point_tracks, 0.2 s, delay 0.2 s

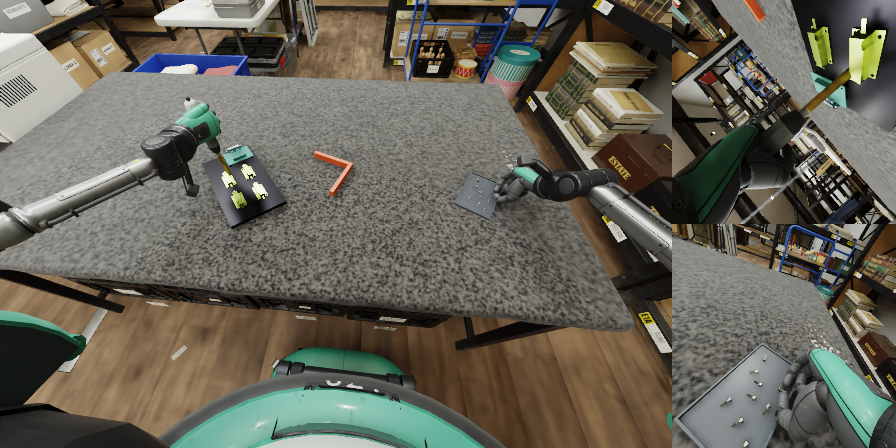R 446 -80 656, -27 42 86, 41 -76 50, 1, tips 17 35 106, 18 59 108, 6 44 74, -10 40 66, -21 39 60. L -362 -270 590, -64 -58 51, -77 43 -47, 0, tips 35 -64 103, 21 -39 66, 6 -38 67, -9 -33 63, -21 -31 61. Base. Camera 509, -2 -55 -83
0: (535.9, 167.9, 0.552)
1: (492.4, 197.4, 0.650)
2: (493.0, 192.1, 0.661)
3: (0.017, 0.035, 0.106)
4: (0.018, 0.059, 0.108)
5: (0.006, 0.044, 0.074)
6: (-0.010, 0.040, 0.066)
7: (-0.021, 0.039, 0.060)
10: (209.8, 135.3, 0.529)
11: (188.3, 117.8, 0.585)
12: (196.6, 116.1, 0.595)
13: (0.035, -0.064, 0.103)
14: (0.021, -0.039, 0.066)
15: (0.006, -0.038, 0.067)
16: (-0.009, -0.033, 0.063)
17: (-0.021, -0.031, 0.061)
base: (0.000, 0.000, 0.000)

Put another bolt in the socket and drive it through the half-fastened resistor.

0: (534.9, 168.4, 0.555)
1: (491.8, 197.7, 0.653)
2: (492.4, 192.4, 0.664)
4: (0.018, 0.058, 0.108)
5: (0.006, 0.043, 0.074)
7: (-0.021, 0.039, 0.059)
10: (211.1, 138.3, 0.536)
11: (189.3, 120.1, 0.590)
12: (197.6, 118.4, 0.600)
13: (0.034, -0.065, 0.102)
14: (0.021, -0.047, 0.057)
15: (0.005, -0.045, 0.059)
16: (-0.010, -0.040, 0.052)
17: (-0.022, -0.039, 0.048)
